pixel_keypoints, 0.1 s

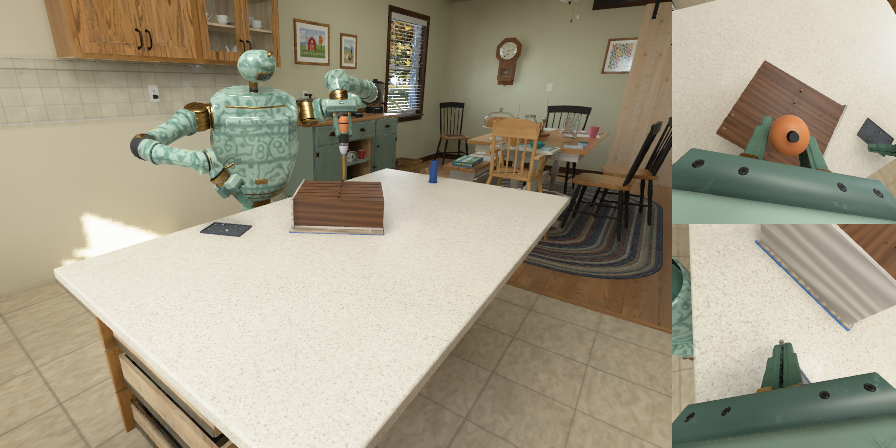R -316 -71 1352, 57 65 50, 72 -11 -68, 2. L 28 -326 1351, 13 98 -17, -97 9 -23, 35. Base. Camera 1240, 0 -94 -35

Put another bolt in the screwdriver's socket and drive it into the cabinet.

R396437520423462522427462513 L491317498488363501494363492 B500500500
